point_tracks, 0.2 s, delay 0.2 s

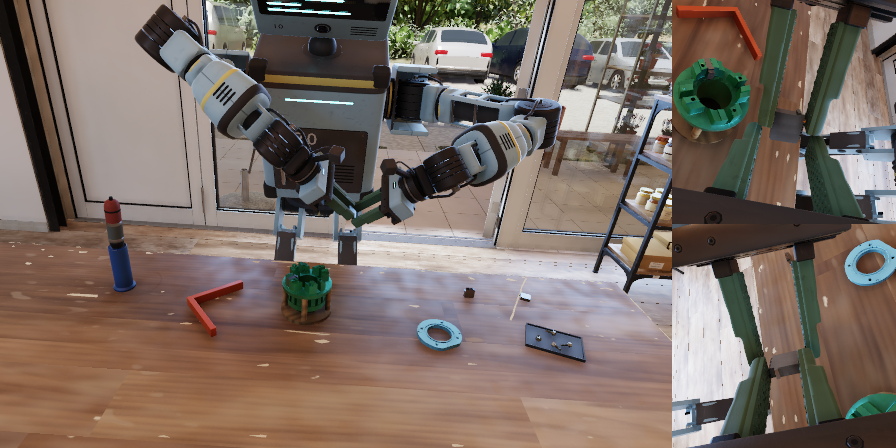R 25 -32 924, 64 56 52, -5 71 -70, 24. L 49 -21 933, -77 39 50, 8 -72 69, 36. Base. Camera 609, 5 -90 -44
0: (308.7, 172.3, 0.862)
1: (347.2, 200.7, 0.940)
2: (346.6, 214.9, 0.909)
10: (405.9, 188.8, 0.873)
11: (358.4, 203.8, 0.952)
12: (357.2, 222.4, 0.913)
base: (0.000, 0.000, 0.000)

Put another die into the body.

0: (306.5, 170.7, 0.856)
1: (344.6, 203.3, 0.927)
2: (344.4, 210.0, 0.912)
10: (410.2, 186.4, 0.868)
11: (362.2, 201.7, 0.948)
12: (361.1, 220.3, 0.909)
